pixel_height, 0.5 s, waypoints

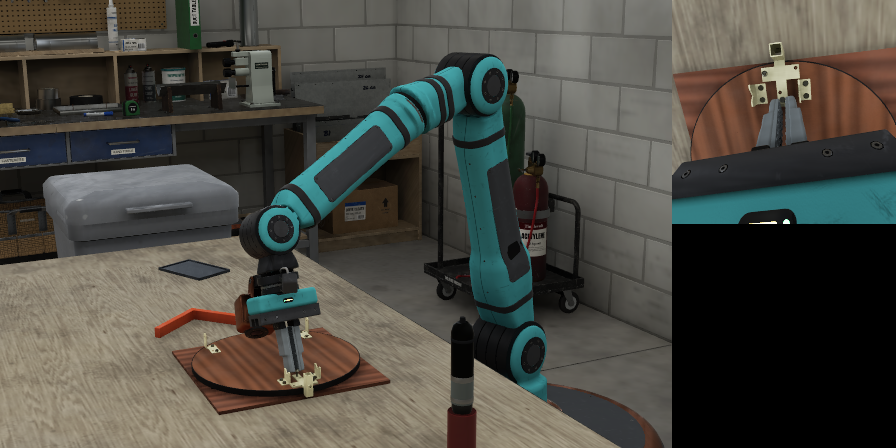R -81 604 1555, 17 94 -30, -87 0 -50, 6. Camera 644, 0 23 97, 100 2 0

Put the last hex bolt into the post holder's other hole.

R293365037500500500497
